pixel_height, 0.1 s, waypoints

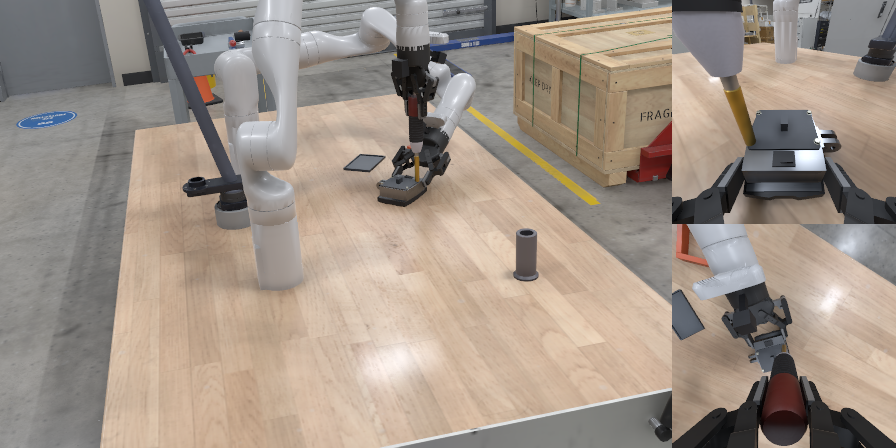R 140 526 1777, 0 100 0, 64 0 -77, 33. L 124 718 1818, -51 46 -73, -82 0 58, 77. Camera 753, -4 41 91, 100 9 0

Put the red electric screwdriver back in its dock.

R414098246500500500491 L410177034499500501490
